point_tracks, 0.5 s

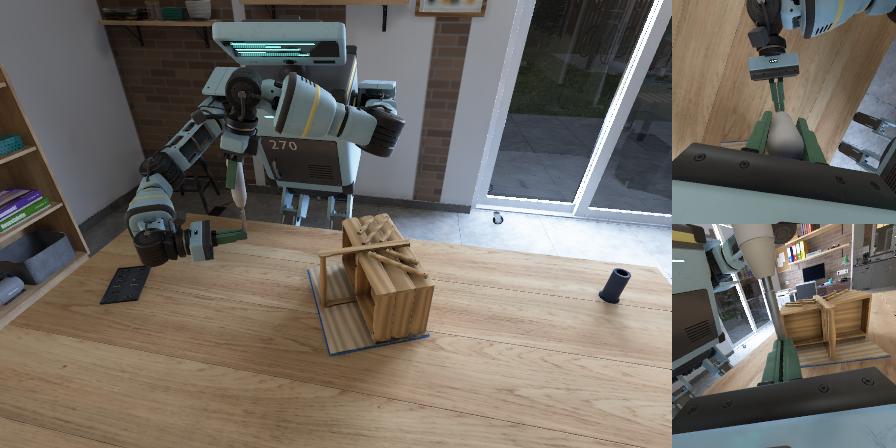R -237 26 918, 95 -14 27, 30 51 -80, 2. L -236 -104 838, -25 81 53, 4 -54 84, 34. Base. Camera 1468, 0 -84 -54
0: (191.0, 240.7, 0.886)
1: (240.8, 231.0, 0.927)
2: (241.6, 235.7, 0.909)
10: (238.8, 129.1, 0.774)
11: (236.1, 173.2, 0.861)
12: (229.6, 183.4, 0.816)
base: (0.000, 0.000, 0.000)

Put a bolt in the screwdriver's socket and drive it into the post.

0: (190.9, 240.6, 0.887)
1: (240.3, 228.5, 0.937)
2: (241.9, 238.3, 0.900)
10: (239.0, 129.7, 0.775)
11: (235.7, 174.4, 0.858)
12: (230.4, 182.8, 0.821)
